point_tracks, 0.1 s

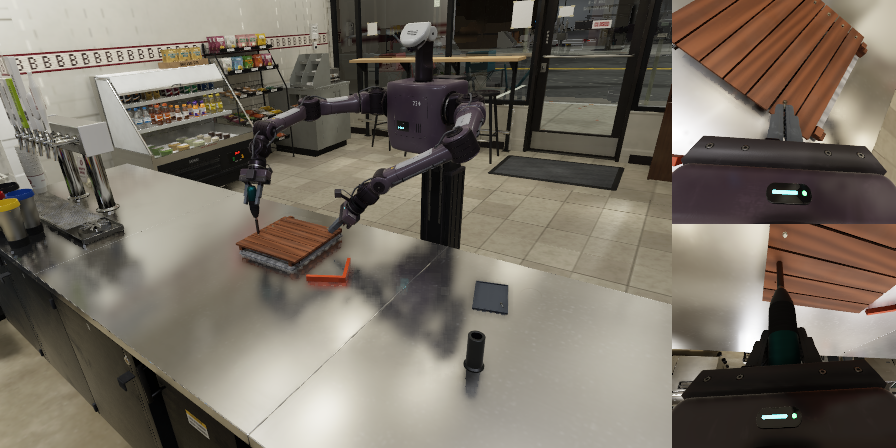R -318 -85 1586, -12 98 -15, 95 7 -29, 36. L -15 19 1591, -62 60 50, 7 -59 80, 2. Base. Camera 751, -6 -91 -42
0: (255.4, 169.8, 1.604)
1: (244.1, 200.0, 1.594)
2: (257.4, 200.9, 1.578)
10: (351.3, 208.4, 1.531)
11: (331.3, 226.4, 1.600)
12: (330.8, 229.8, 1.583)
base: (0.000, 0.000, 0.000)

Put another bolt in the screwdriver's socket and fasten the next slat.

0: (255.6, 171.3, 1.607)
1: (245.4, 201.6, 1.596)
2: (256.4, 202.3, 1.582)
10: (341.8, 207.1, 1.559)
11: (321.2, 223.8, 1.626)
12: (320.1, 226.5, 1.609)
